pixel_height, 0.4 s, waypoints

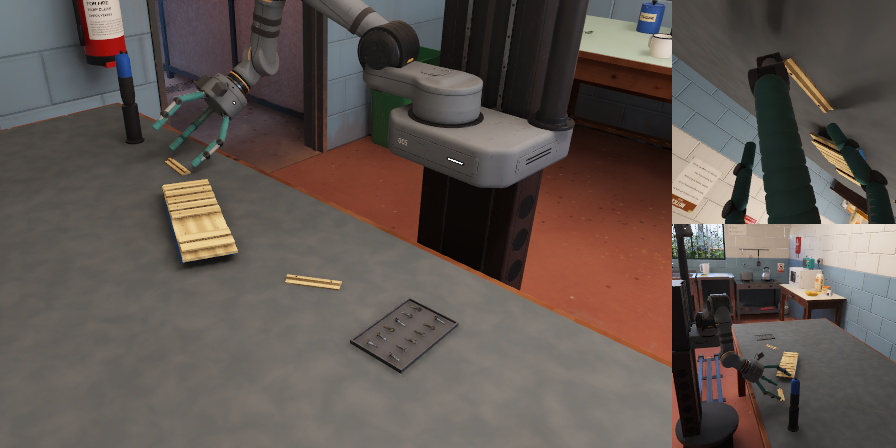R -371 558 1349, -66 56 -50, 44 83 35, 120. Base. Camera 612, 1 49 87, 100 -1 0

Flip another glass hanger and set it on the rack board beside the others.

R174147050488500515501
